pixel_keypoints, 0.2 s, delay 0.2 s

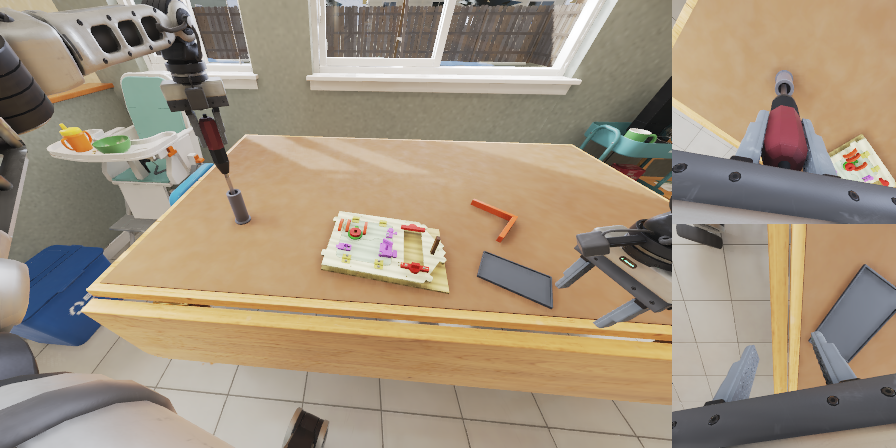R 417 128 376, 0 74 67, -15 -66 73, 60. L -291 -200 532, -1 74 68, 91 -28 31, 34. Base. Head 20 42. Camera 460, 0 -74 -67

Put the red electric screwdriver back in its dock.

R813543501 L366323565389399546380402566 B500500500
